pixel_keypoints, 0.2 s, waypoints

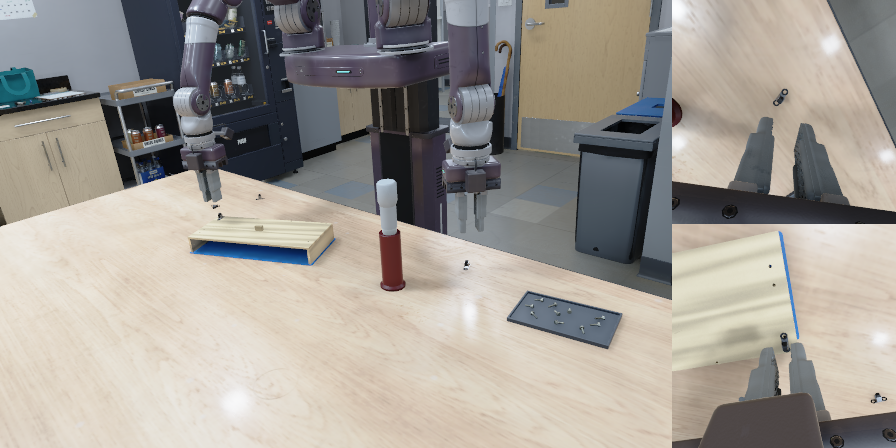R -298 -68 1224, 11 91 39, -92 -6 38, 14. L 252 0 951, 10 92 39, 100 -9 -5, 22. Base. Camera 487, -10 -92 -39

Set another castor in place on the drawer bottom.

L631411500641503496621502504 B500500500
